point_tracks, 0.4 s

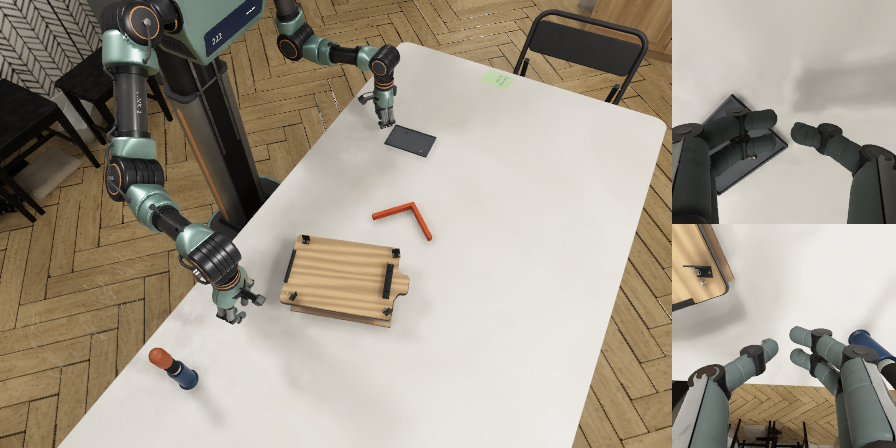R -212 184 988, 1 53 85, -43 77 -48, 10, tips 0 -14 145, 12 13 146, -12 13 146. L 153 -341 1475, 5 55 83, -31 -79 54, 11, tips 0 14 130, 12 -14 131, -12 -14 131. Base. Camera 1088, -5 -56 -83
0: (228.1, 283.0, 0.886)
1: (243.4, 299.9, 0.995)
2: (236.3, 311.4, 0.981)
3: (0.000, -0.014, 0.145)
4: (0.012, 0.013, 0.146)
5: (-0.012, 0.013, 0.146)
10: (382.4, 91.7, 1.375)
11: (379.4, 117.4, 1.483)
12: (382.8, 123.5, 1.466)
13: (0.000, 0.014, 0.130)
14: (0.012, -0.014, 0.131)
15: (-0.012, -0.014, 0.131)
base: (0.000, 0.000, 0.000)

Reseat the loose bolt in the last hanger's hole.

0: (265.6, 262.0, 0.940)
1: (281.0, 283.6, 1.043)
2: (267.4, 288.8, 1.037)
3: (0.000, -0.016, 0.145)
4: (0.012, 0.015, 0.147)
5: (-0.012, 0.015, 0.147)
10: (382.4, 91.7, 1.375)
11: (379.5, 117.4, 1.483)
12: (382.8, 123.5, 1.466)
15: (-0.012, -0.013, 0.131)
